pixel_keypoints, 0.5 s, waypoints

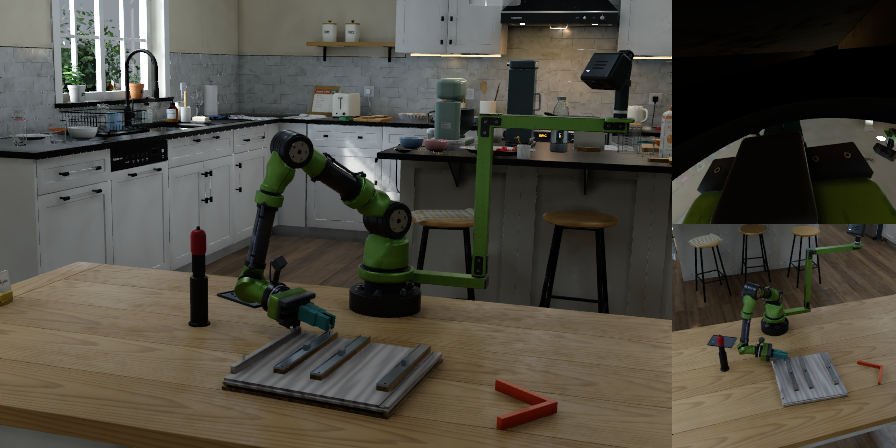R -19 198 1776, 77 29 -58, 63 -14 77, 6. Camera 1327, 2 -98 -18

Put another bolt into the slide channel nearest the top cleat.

R447614500484648497496640503
